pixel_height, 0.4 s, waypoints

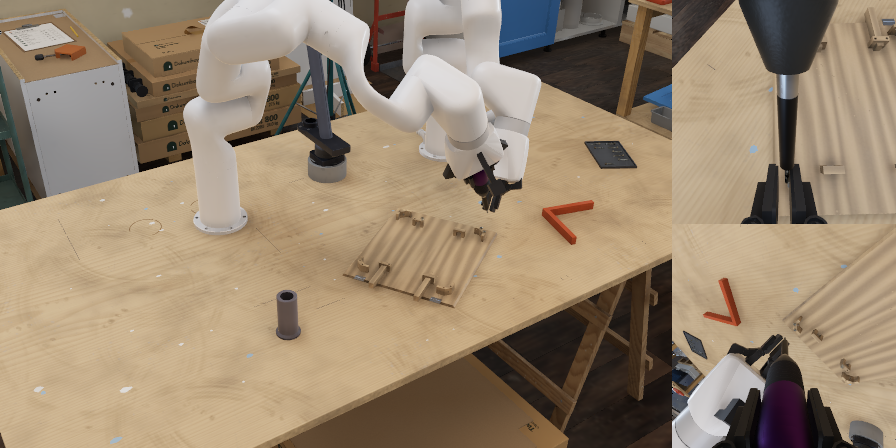R 279 743 1353, 27 82 51, -88 42 -20, 35. L 336 872 1459, -26 82 -51, -89 0 47, 8. Camera 983, 0 54 84, 100 0 0

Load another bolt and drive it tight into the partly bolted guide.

R477168246500500500466 L491196115500500500508
